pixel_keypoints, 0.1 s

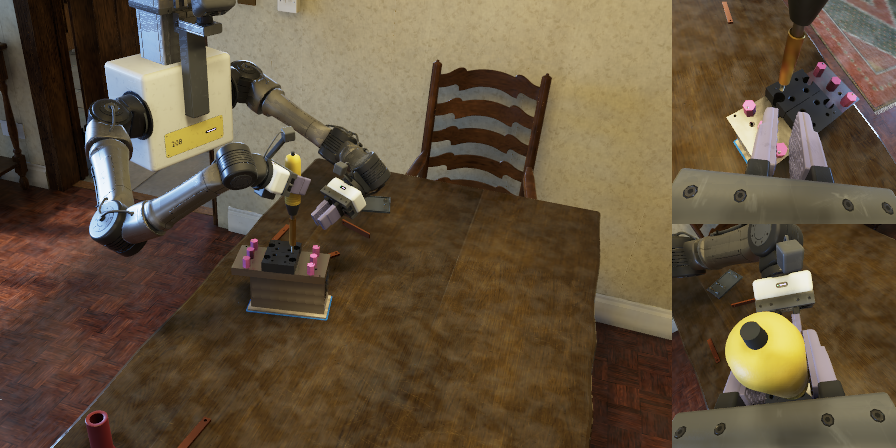R -87 -92 1509, 66 14 74, 64 41 -65, 35. L -35 -11 1614, -69 67 -26, -64 -41 65, 15. Base. Camera 1046, 4 -86 -51

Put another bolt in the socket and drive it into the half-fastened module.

R420430504454439501466449507 L519440500481486500490495500 B500500500
